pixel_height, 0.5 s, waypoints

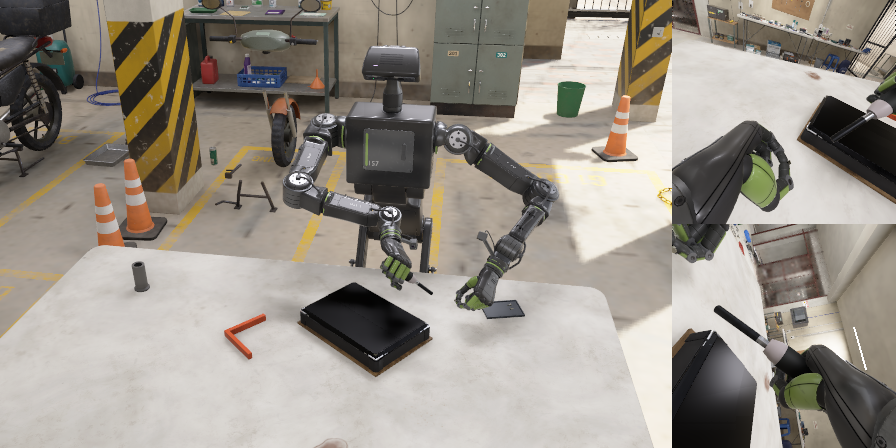R 133 991 1479, -41 69 -60, 54 -35 -77, 0, tips 35 62 104, 20 36 69, 5 34 70, -9 31 65, -22 31 60. L 331 1083 1536, -75 66 8, 1 -11 99, 0, tips 18 -39 106, 19 -51 108, 6 -45 63, -10 -43 56, -22 -41 51. Base. Camera 1147, 0 47 88, 100 1 0

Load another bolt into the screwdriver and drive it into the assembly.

R401294135500499494500t500503498i500509490m500512489r498511485l502509490 L448302073502495507501t503481487i504517487m500500500r500500500l500500500 B500500500
